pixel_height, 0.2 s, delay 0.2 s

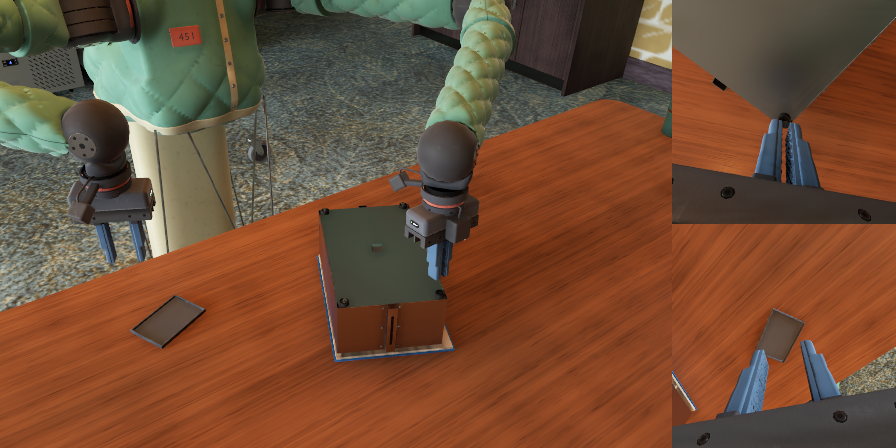R -326 581 766, 0 100 1, -99 1 -10, 34. L 166 622 778, 3 100 -5, 82 0 57, 6. Camera 791, 0 57 82, 100 0 0

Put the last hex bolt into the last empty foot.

R125251210 L439272161501500500498
